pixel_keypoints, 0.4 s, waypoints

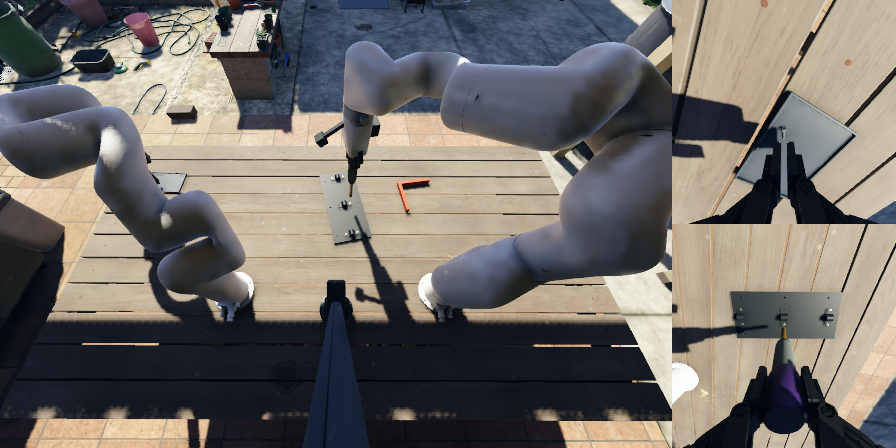R 51 -194 686, -2 46 89, -21 -87 44, 34. L -718 -173 922, 2 45 89, -49 -77 40, 6. Camera 788, 0 -46 -89

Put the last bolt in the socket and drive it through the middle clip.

R520346498518403510515395488 L295406519318432520321442515
